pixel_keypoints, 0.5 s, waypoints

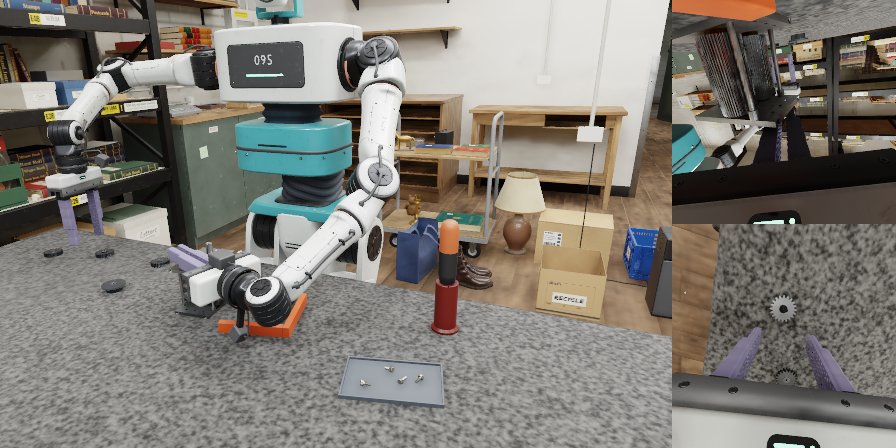R -637 28 1208, 3 95 32, -29 31 -90, 70. L -298 56 898, -74 -25 62, -67 25 -70, 8. Base. Camera 451, -3 -95 -32

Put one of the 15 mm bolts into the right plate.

R242447500265507500238524500 L380575501339548505348543498 B500500500
